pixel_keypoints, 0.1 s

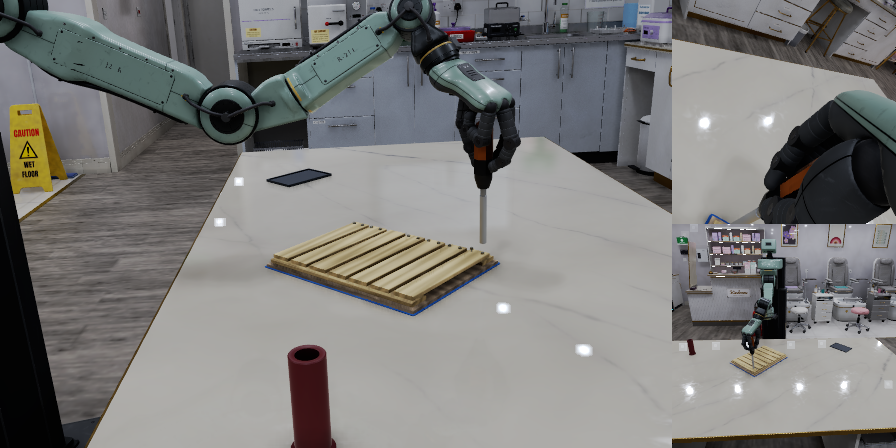R 244 -108 1096, 7 94 33, 72 18 -67, 12, tips 22 42 148, 31 66 148, 8 81 149, -13 51 67. Base. Camera 445, -5 -95 -32

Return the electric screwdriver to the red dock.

R647283498642392494652395502t503533485i498495498m499470484 B500500500
